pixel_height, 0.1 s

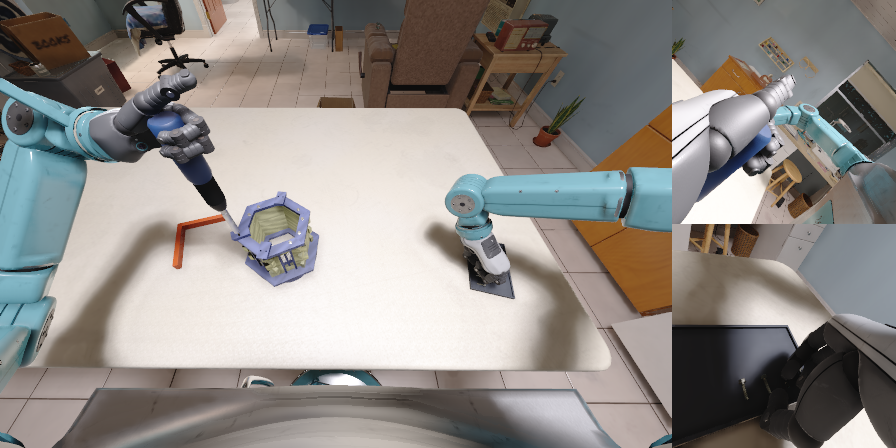R 345 515 223, 14 99 8, 47 0 -88, 6, tips 18 32 106, 18 62 108, 6 44 74. L -161 153 188, 64 -2 -77, -77 -1 -64, 0, tips 66 -95 80, 22 -47 81, 5 -40 77. Base. Head 0 55. Camera 523, 0 82 57, 100 0 0

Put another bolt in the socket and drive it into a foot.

R475268008500500500501t500500500i500500500m500500500 L179159370501500500500t498499500i500500496m500499496
